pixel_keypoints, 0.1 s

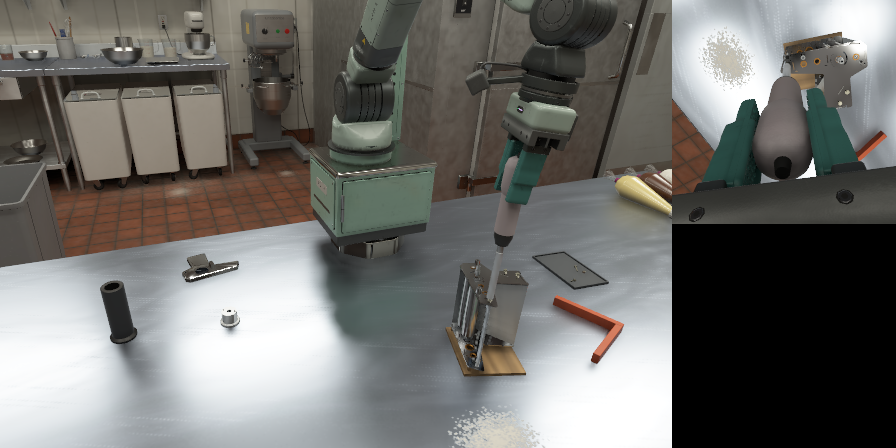R 247 -50 634, -15 89 44, -3 -45 89, 35. Camera 579, 1 -90 -44

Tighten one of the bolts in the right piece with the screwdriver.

R704319500676450525671442476
